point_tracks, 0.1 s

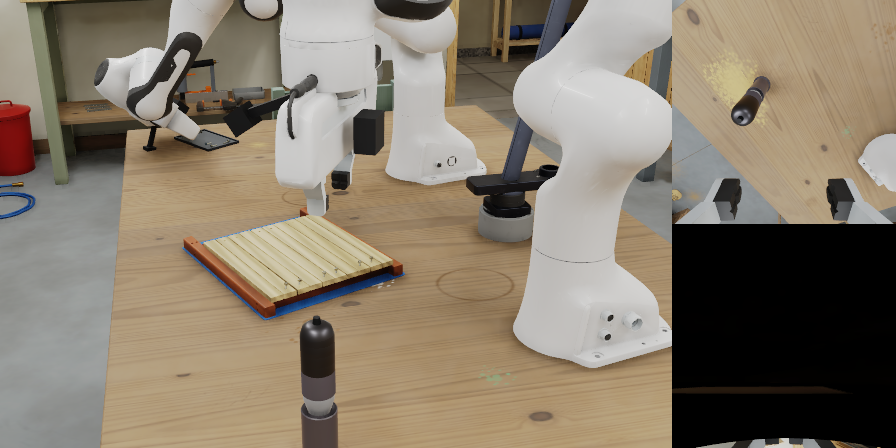R -374 -230 2064, 59 42 69, -62 -31 72, 6. L -6 -36 825, 2 92 40, 31 -38 87, 60. Camera 625, -2 -92 -40
0: (152.3, 107.6, 1.981)
1: (190.1, 133.3, 2.054)
2: (185.0, 131.0, 2.073)
10: (326.8, 70.1, 0.777)
11: (341.2, 174.6, 0.860)
12: (316.0, 201.7, 0.791)

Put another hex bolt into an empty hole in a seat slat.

0: (152.2, 106.6, 1.980)
1: (189.4, 132.1, 2.056)
2: (185.6, 130.3, 2.070)
10: (326.8, 70.0, 0.778)
11: (341.1, 174.6, 0.860)
12: (315.9, 201.6, 0.791)
